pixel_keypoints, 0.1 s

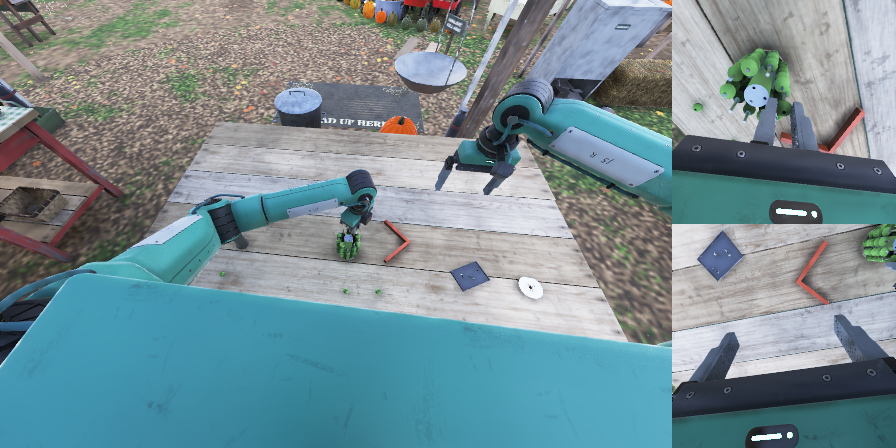R 323 -93 567, -1 53 85, -99 -10 6, 110. L 66 13 768, 0 53 85, 64 -65 40, 17. Base. Camera 791, 0 -53 -85

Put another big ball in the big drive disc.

R653386500652447500599440500 L521474502520502498516507506 B500500500
